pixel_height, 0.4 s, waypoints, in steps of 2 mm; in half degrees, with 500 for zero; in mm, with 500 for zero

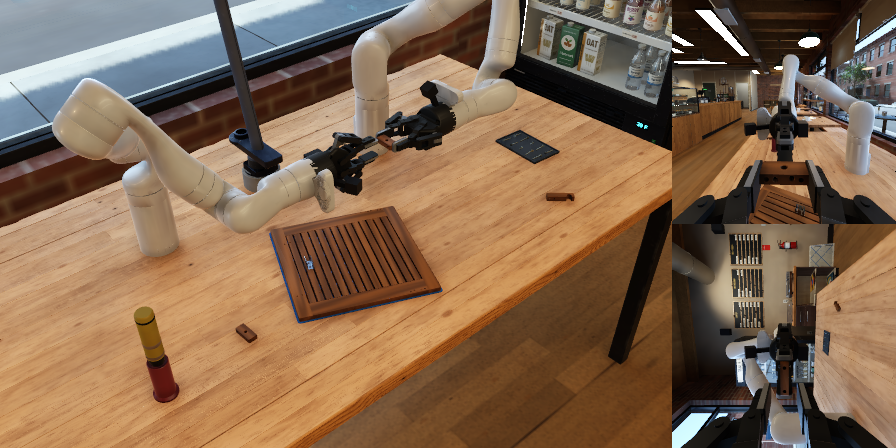R 33 734 1204, 79 0 62, 0 100 1, 27. L 90 734 1247, -79 0 -61, -61 0 79, 45. Camera 1770, -2 61 80, 100 4 0

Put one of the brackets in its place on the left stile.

R379144519500503500500 L392139518500500500490
